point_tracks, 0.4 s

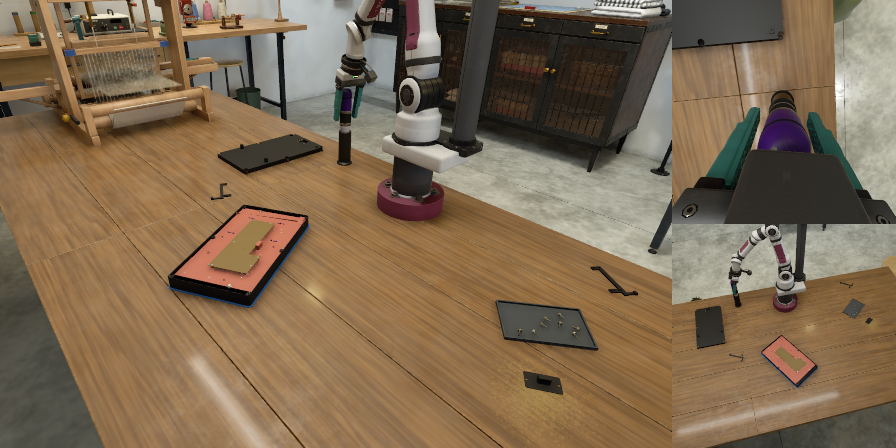R 29 -327 1287, -12 74 66, 86 -25 44, 52. Camera 538, 1 -86 -52
0: (350.5, 75.2, 1.208)
1: (334.2, 115.7, 1.271)
2: (354.8, 112.4, 1.303)

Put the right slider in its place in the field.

0: (354.9, 63.3, 1.147)
1: (342.5, 106.0, 1.216)
2: (355.3, 104.3, 1.234)
